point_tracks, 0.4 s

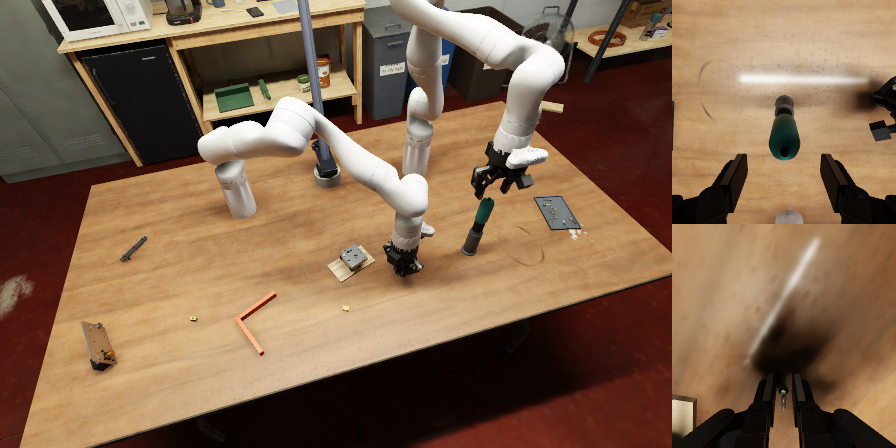R 194 134 1053, 5 65 76, 71 51 -48, 15. L 407 -89 916, 6 65 76, -96 23 -13, 65. Camera 923, -5 -65 -76
0: (403.7, 243.7, 0.962)
1: (395.3, 264.6, 1.062)
2: (404.6, 271.3, 1.045)
10: (506.1, 151.7, 0.825)
11: (476.7, 192.3, 0.911)
12: (506.5, 185.2, 0.921)

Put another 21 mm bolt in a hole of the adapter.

0: (403.6, 243.7, 0.962)
1: (397.0, 266.0, 1.058)
2: (402.3, 269.8, 1.049)
